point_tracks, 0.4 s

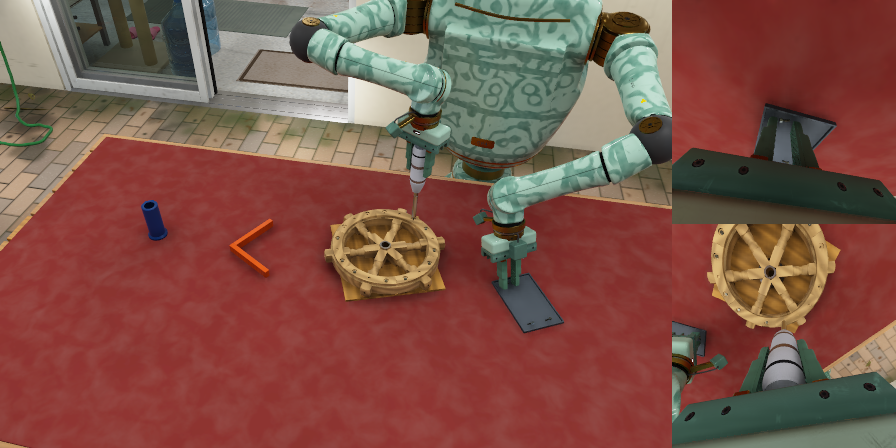R 190 -130 1292, 1 74 67, -73 -45 51, 37. L 393 130 1278, 13 91 40, 94 -24 24, 20. Base. Camera 985, -1 -73 -68
0: (423.0, 121.4, 1.211)
1: (428.1, 171.5, 1.277)
2: (408.1, 161.6, 1.306)
10: (507.6, 232.8, 1.230)
11: (515.8, 278.1, 1.282)
12: (500.4, 282.8, 1.273)
base: (0.000, 0.000, 0.000)

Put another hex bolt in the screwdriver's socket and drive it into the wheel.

0: (423.7, 121.5, 1.208)
1: (426.9, 170.7, 1.277)
2: (410.3, 162.4, 1.301)
10: (507.6, 232.8, 1.231)
11: (513.9, 278.6, 1.282)
12: (502.2, 282.2, 1.275)
